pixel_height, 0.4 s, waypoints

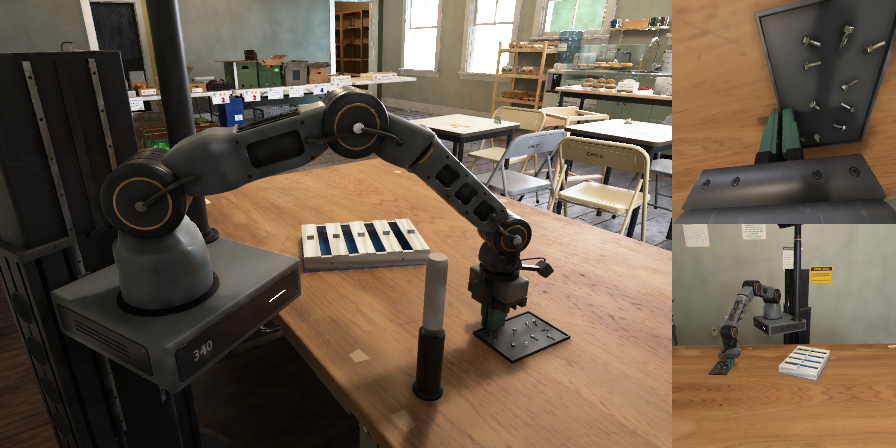R 293 499 713, 2 100 0, 45 -1 -89, 3. Base. Camera 514, -1 38 93, 100 2 0

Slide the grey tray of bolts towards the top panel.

R456312013500494503497 B500500500
